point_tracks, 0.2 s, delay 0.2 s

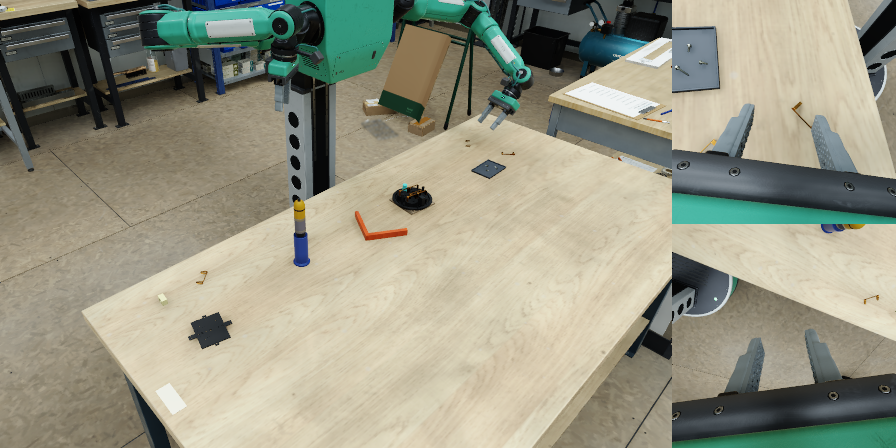R -142 -321 1382, -11 80 60, -23 56 -79, 42. L 581 -387 2001, -60 78 17, -48 -53 70, 59. Base. Camera 960, 0 -81 -59
0: (283.3, 57.1, 1.310)
1: (284.9, 97.3, 1.406)
2: (277.4, 106.2, 1.357)
10: (506.9, 96.4, 1.980)
11: (479.3, 118.1, 2.029)
12: (493.4, 126.2, 1.973)
base: (0.000, 0.000, 0.000)

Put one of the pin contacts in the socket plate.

0: (283.3, 57.1, 1.310)
1: (284.8, 97.3, 1.406)
2: (277.4, 106.3, 1.357)
10: (505.4, 111.8, 1.997)
11: (474.4, 124.8, 2.062)
12: (480.9, 134.0, 1.999)
